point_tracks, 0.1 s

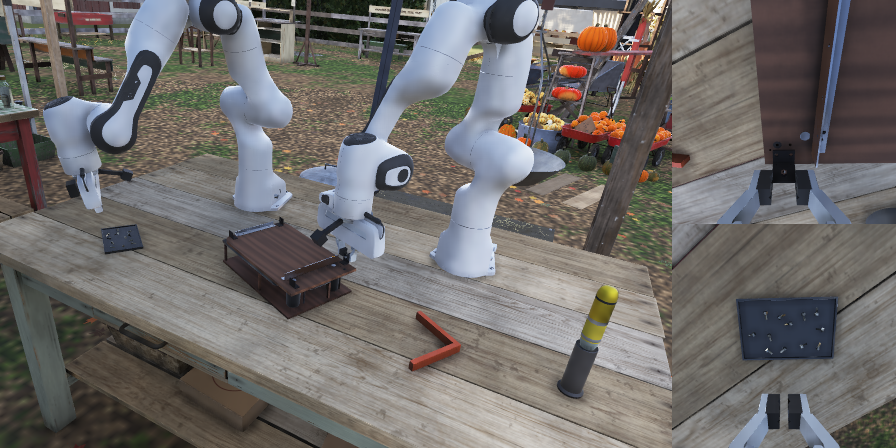R -639 -49 1237, 8 86 50, 44 42 -79, 6. L 27 69 1101, -9 90 44, -64 -39 66, 19. Camera 648, 8 -90 -43
0: (81.2, 163.6, 1.176)
1: (97.0, 203.0, 1.247)
2: (97.3, 206.8, 1.226)
10: (351.5, 206.3, 1.049)
11: (341.0, 248.6, 1.114)
12: (351.6, 255.5, 1.089)

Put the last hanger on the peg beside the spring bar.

0: (82.2, 168.0, 1.181)
1: (97.5, 206.9, 1.253)
2: (98.1, 211.0, 1.231)
10: (351.3, 208.3, 1.051)
11: (343.2, 252.0, 1.110)
12: (348.8, 255.6, 1.097)
